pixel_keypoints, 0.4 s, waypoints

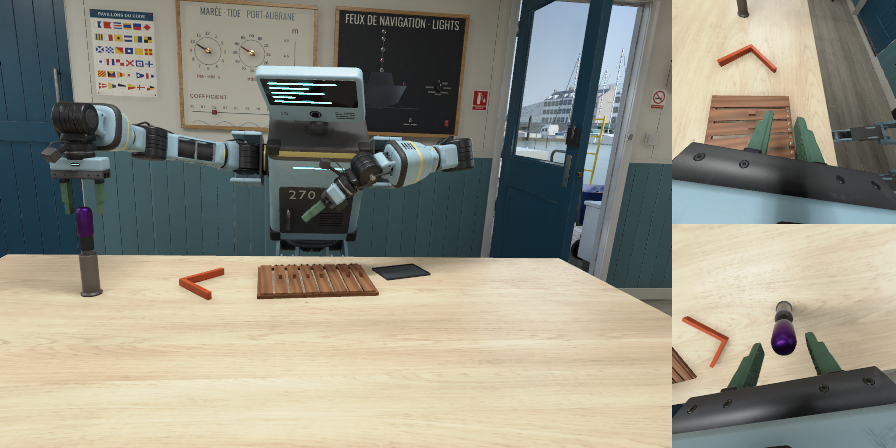R -592 -35 1009, -4 97 23, -99 -1 -11, 58. L -78 -23 1195, -77 61 20, 8 -23 97, 30. Base. Camera 1194, 4 -97 -23

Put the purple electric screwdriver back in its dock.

R242368487265447488230446488 L504446500
